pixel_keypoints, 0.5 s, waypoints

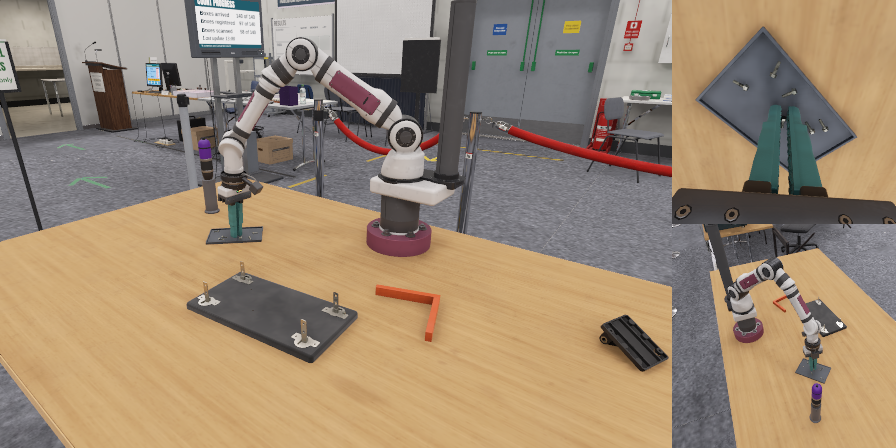R -275 22 1159, -6 90 43, -65 29 -71, 6. Camera 1232, 0 -93 -38

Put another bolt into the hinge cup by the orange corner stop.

R401432471406494467400498471
